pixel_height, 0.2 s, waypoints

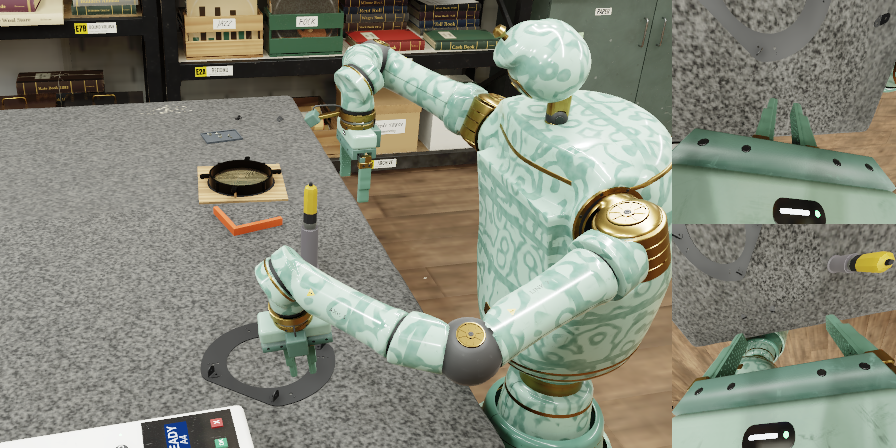R 60 681 1446, 0 100 0, -27 0 96, 110. L -24 843 1074, 13 97 22, 98 -16 10, 20. Base. Camera 975, 2 47 88, 100 -4 0

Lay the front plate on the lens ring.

R353182294500500500500 L287368110507529507500
